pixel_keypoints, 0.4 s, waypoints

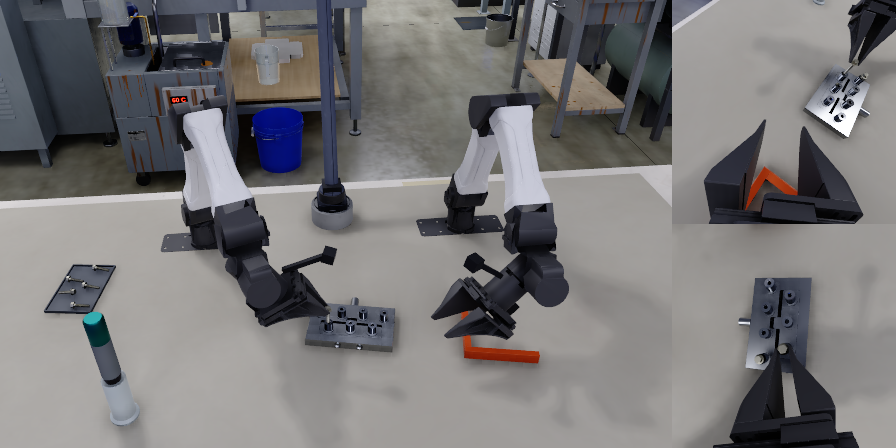R -23 155 1119, 54 62 57, 13 61 -78, 14. L 188 173 1059, -71 69 16, -34 -53 77, 45. Camera 847, -1 -81 -58

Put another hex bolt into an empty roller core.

R450570502487617500488633504 L657577500597628500615665500
